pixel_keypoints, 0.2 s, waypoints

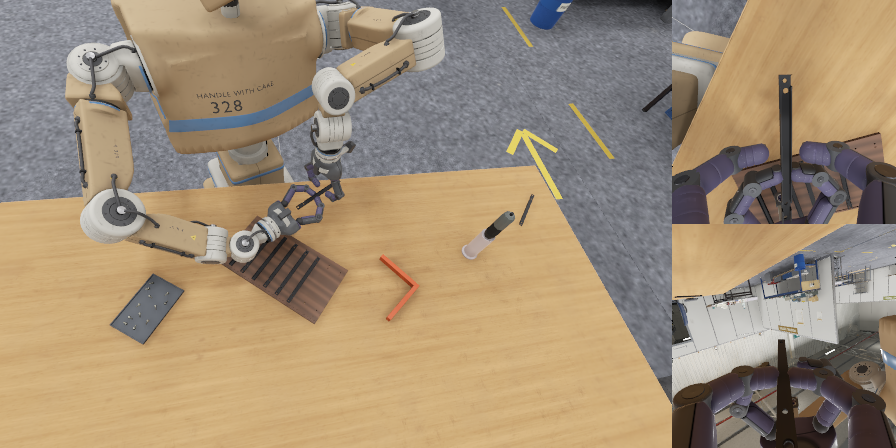R -49 -78 892, 71 -56 42, -65 -75 9, 4, tips 0 -11 130, 0 9 131. L -36 -88 900, -12 49 86, 69 67 -28, 25, tips 0 21 130, 0 -20 131. Base. Camera 1637, 12 -49 -86

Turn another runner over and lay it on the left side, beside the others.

R446492501482457499479451501t500513492i500478485 L490406500490457501481443499t500499500i500499500 B500500500
